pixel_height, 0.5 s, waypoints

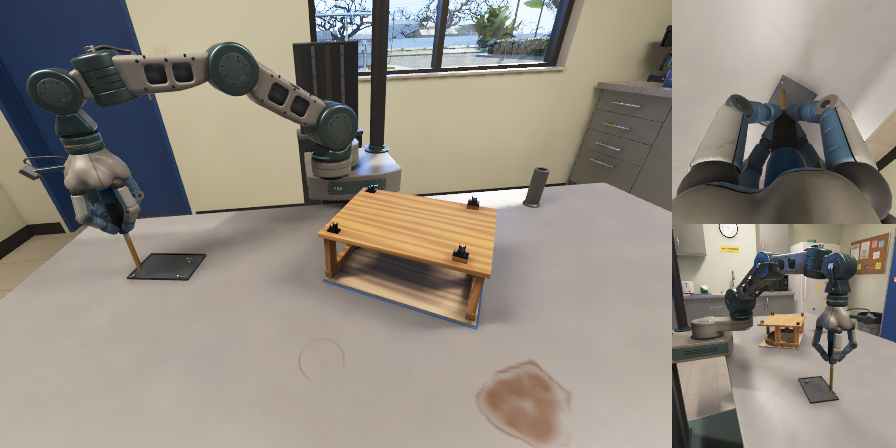R -471 309 558, 0 100 0, 35 0 94, 17, tips 0 -18 155, 18 0 155, 0 18 155, -18 0 155. Base. Camera 448, -2 51 86, 100 4 0

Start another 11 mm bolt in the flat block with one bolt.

R114225138500500500485t501519489i467496475m503471480r533496476 B500500500
